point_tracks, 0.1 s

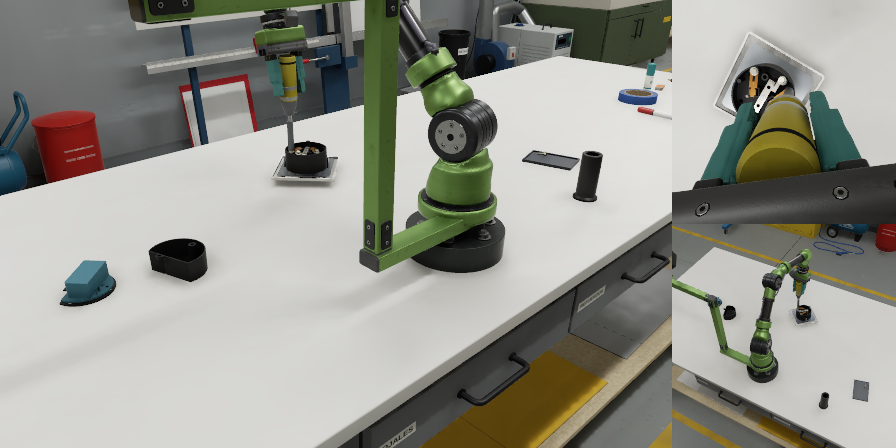R -99 -286 1262, 15 96 25, -82 27 -50, 41. Camera 1269, -2 -90 -44
0: (278.0, 28.6, 1.231)
1: (300.5, 85.4, 1.277)
2: (275.4, 89.8, 1.246)

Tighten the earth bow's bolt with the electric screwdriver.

0: (279.0, 20.6, 1.224)
1: (299.9, 78.1, 1.268)
2: (278.7, 81.8, 1.242)
